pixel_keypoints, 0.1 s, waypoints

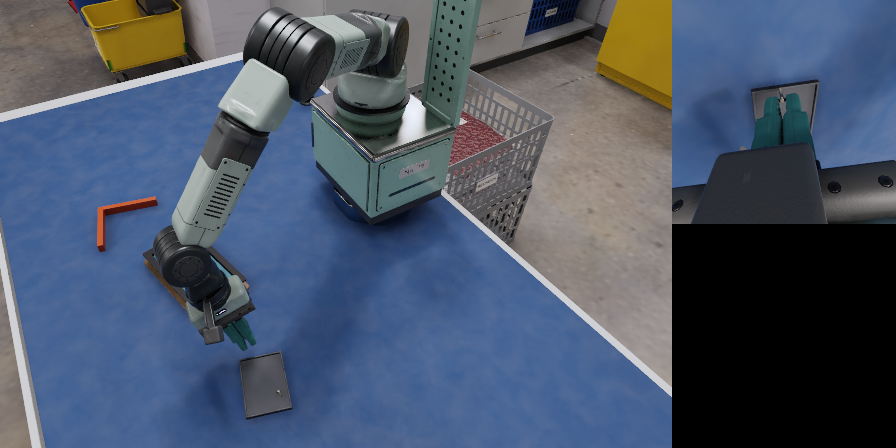R -159 200 926, 30 69 66, 87 -48 11, 6. Camera 1602, 0 -72 -69

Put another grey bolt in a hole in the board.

R354560573397630538405616540
